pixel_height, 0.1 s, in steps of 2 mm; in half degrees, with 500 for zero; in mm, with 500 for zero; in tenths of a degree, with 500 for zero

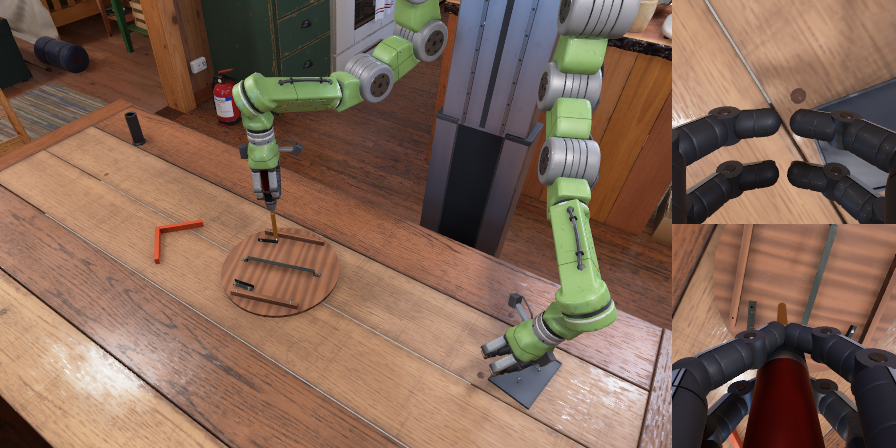R -164 735 914, 3 100 -5, 1 -5 -100, 0, tips 20 -5 145, 18 6 145, -18 8 145, -18 -11 146. L 326 872 530, -34 93 13, 90 28 34, 5, tips 18 11 131, 18 -10 130, -18 -10 131, -18 10 131. Base. Camera 1710, 0 68 74, 100 0 0

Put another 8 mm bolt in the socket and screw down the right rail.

R257188482501495503500t498509496i500487494m500487493r500514494 L512370418487518482501t500500500i500500500m500500500r500500500 B500500500
